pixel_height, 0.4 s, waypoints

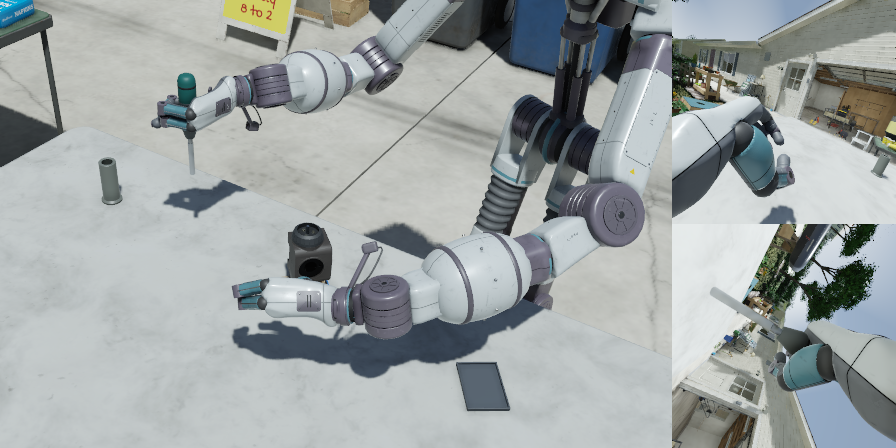R -331 797 1440, -99 -1 13, -13 -5 -99, 0, tips 48 76 129, 29 48 84, 7 47 83. L -97 954 1071, -61 52 59, 79 36 50, 8, tips 24 -38 134, 26 -79 135, 9 -55 93. Base. Camera 1112, 3 60 80, 100 -5 0

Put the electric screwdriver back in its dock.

R102087301500533499500t499504497i501507488m501508489 L252291158500500500499t500500500i500500500m500500500 B500500500
